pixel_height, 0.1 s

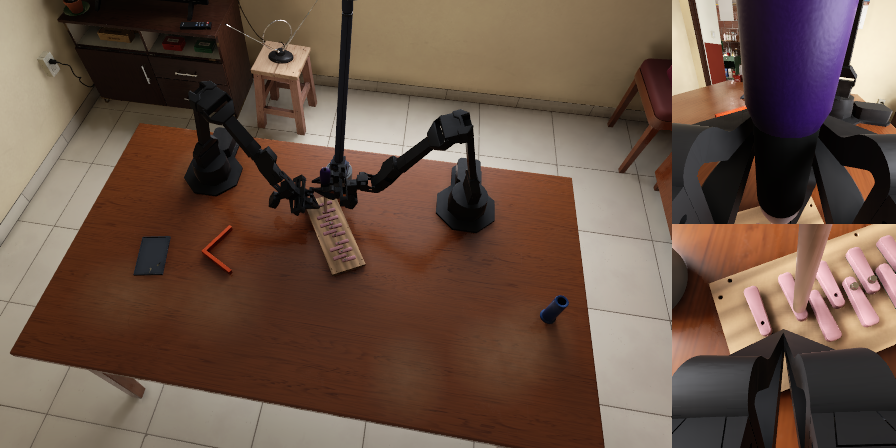R -82 1366 977, 60 80 0, 1 -1 -100, 0. L -78 1227 963, -100 -1 -5, -5 1 100, 29. Camera 1395, -1 83 55, 100 1 0

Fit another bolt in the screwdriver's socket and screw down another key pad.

R315206029 L314185168500500500490
